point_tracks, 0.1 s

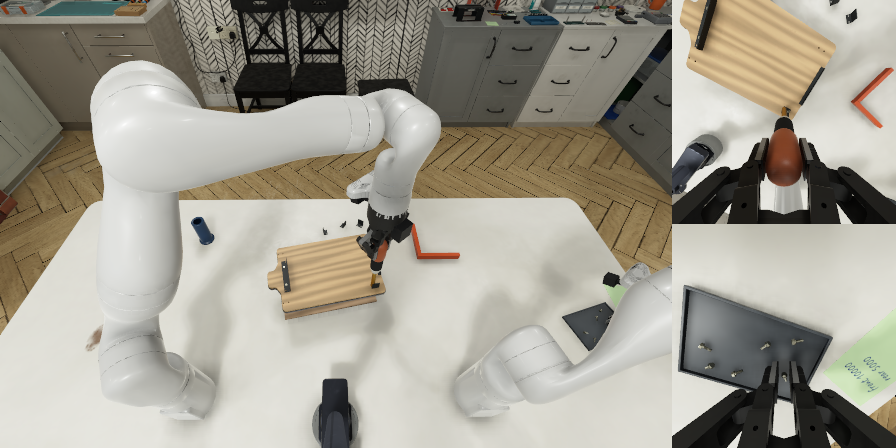R 752 256 815, -1 64 77, 81 -45 38, 12. L 97 50 677, -1 63 78, 76 -50 42, 34. Camera 1581, 0 -63 -77
0: (652.2, 298.5, 0.723)
1: (613.2, 322.0, 0.809)
2: (618.7, 315.1, 0.821)
10: (386.0, 209.7, 0.584)
11: (386.8, 239.2, 0.689)
12: (369.9, 252.1, 0.666)

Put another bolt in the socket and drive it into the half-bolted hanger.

0: (652.2, 298.5, 0.723)
1: (613.2, 322.0, 0.809)
2: (618.7, 315.2, 0.821)
10: (385.3, 211.8, 0.589)
11: (381.3, 244.7, 0.686)
12: (375.0, 249.6, 0.678)
